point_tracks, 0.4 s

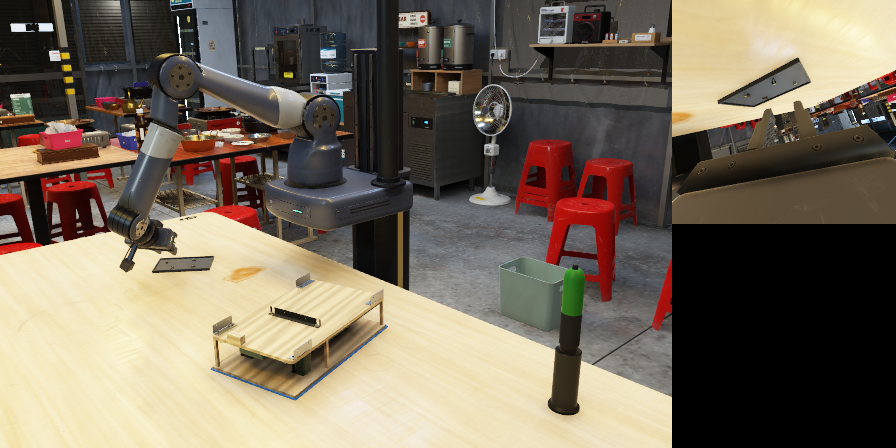R -437 66 1587, 12 32 94, -98 -8 15, 30. Base. Camera 1332, -3 -96 -29
0: (146.0, 234.6, 1.475)
1: (174.3, 249.5, 1.583)
2: (156.0, 247.9, 1.591)
base: (0.000, 0.000, 0.000)

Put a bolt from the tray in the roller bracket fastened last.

0: (146.2, 248.6, 1.518)
1: (174.5, 253.0, 1.633)
2: (156.6, 252.6, 1.640)
